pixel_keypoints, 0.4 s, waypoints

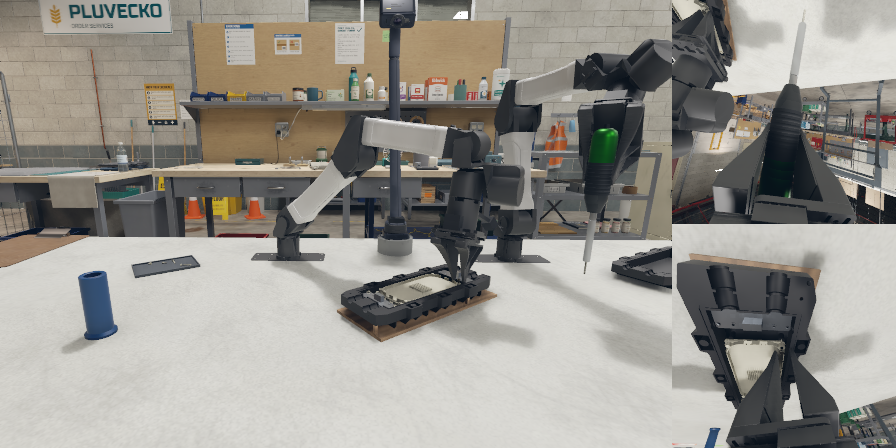R 244 102 717, -16 99 1, 78 13 -61, 17. L 434 -77 600, -58 68 -45, 71 15 -69, 35. Camera 312, 0 -98 -22

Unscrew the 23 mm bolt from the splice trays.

R631486500617573493627577508 L777367500777431506743428495
